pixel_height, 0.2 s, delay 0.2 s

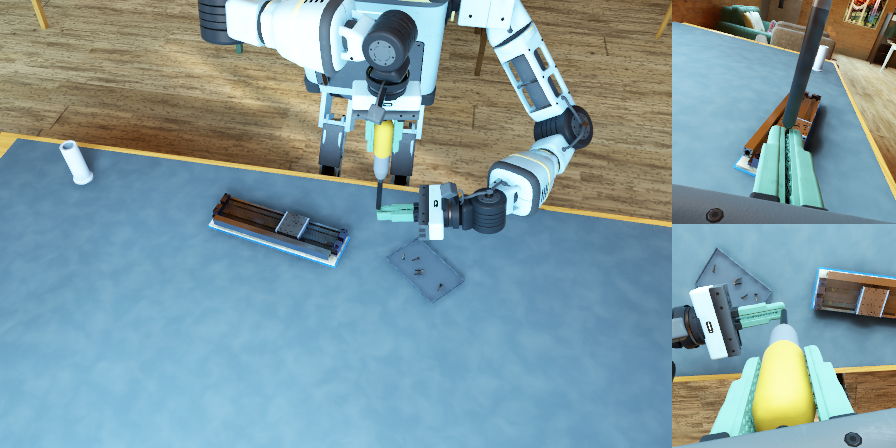R 78 691 772, 0 100 1, -100 0 3, 34. L 88 878 771, -98 14 11, 11 0 99, 2. Base. Camera 1013, -1 76 65, 100 1 0

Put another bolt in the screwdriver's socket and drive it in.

R382143323499452500466 L381213135500500500498 B500500500
